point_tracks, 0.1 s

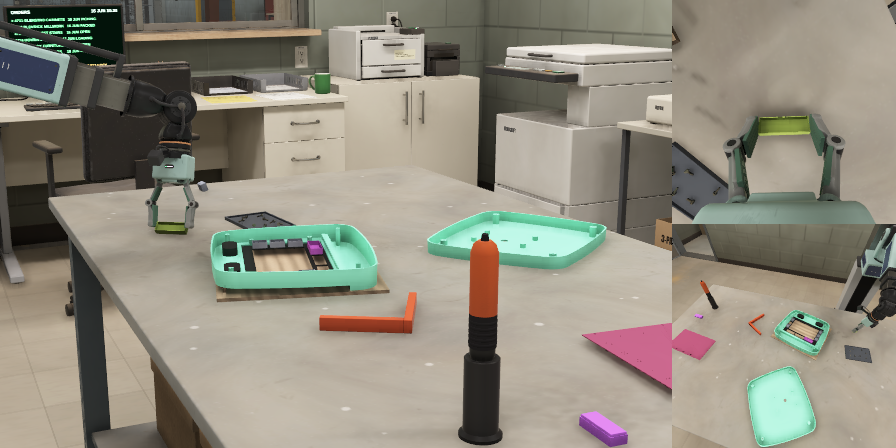R -330 -3 1954, -4 100 -4, -98 -4 19, 64. Base. Camera 473, -1 -97 -23
0: (173.1, 161.6, 1.959)
1: (190.0, 222.1, 1.946)
2: (150.3, 220.6, 1.962)
base: (0.000, 0.000, 0.000)

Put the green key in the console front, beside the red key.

0: (179.3, 165.7, 1.996)
1: (188.4, 221.9, 1.952)
2: (153.2, 220.6, 1.966)
